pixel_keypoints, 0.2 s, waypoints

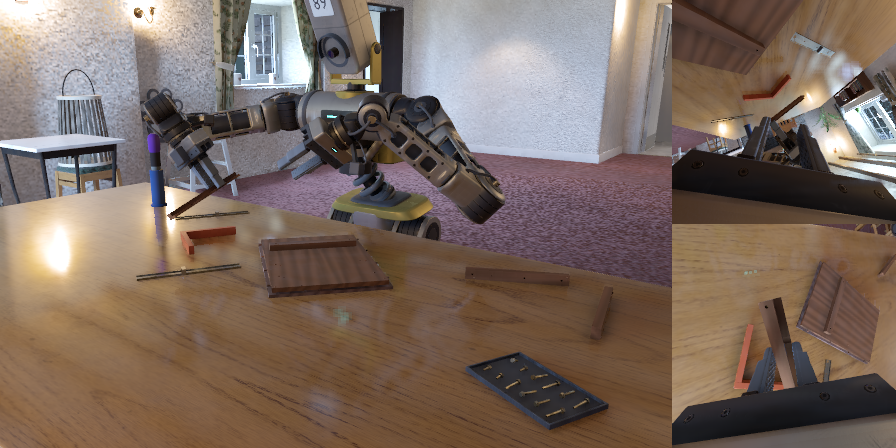R -282 -92 1335, 56 82 14, 63 -31 -71, 24. L -94 -115 1190, -80 48 35, -55 -36 -75, 38. Base. Camera 1151, 0 -97 -26

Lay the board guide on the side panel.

R371373473403438463414424477 L482348515430389519450418499 B500500500
